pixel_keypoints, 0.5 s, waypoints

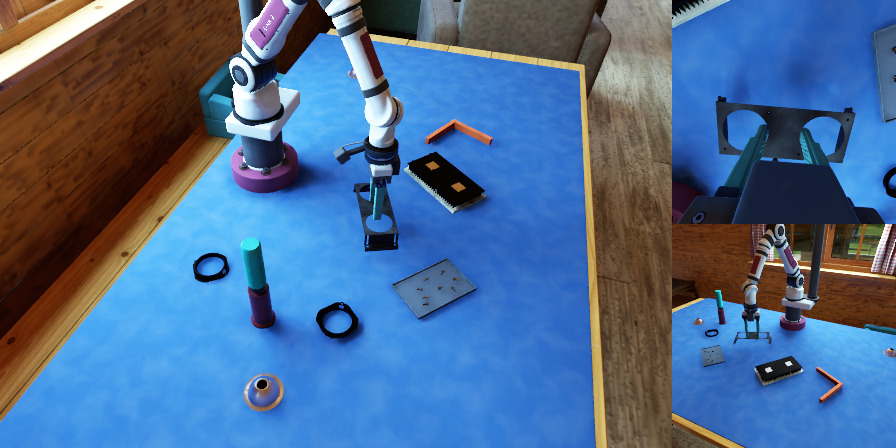R 88 -40 1100, -1 71 71, 10 70 -70, 43. Camera 814, 0 -71 -71

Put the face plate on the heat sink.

R612344568596399557610419567
